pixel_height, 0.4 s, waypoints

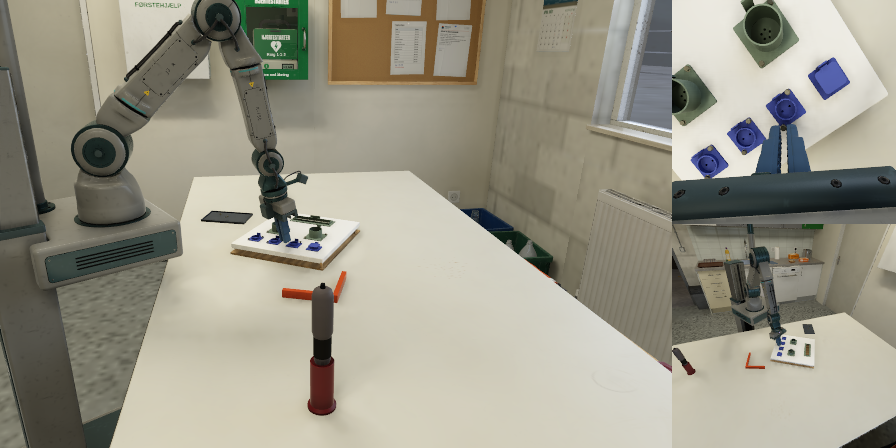R -131 507 1278, 16 98 14, 63 1 -78, 6. Base. Camera 569, 1 34 94, 100 -2 0

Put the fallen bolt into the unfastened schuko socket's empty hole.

R284237059500500500494
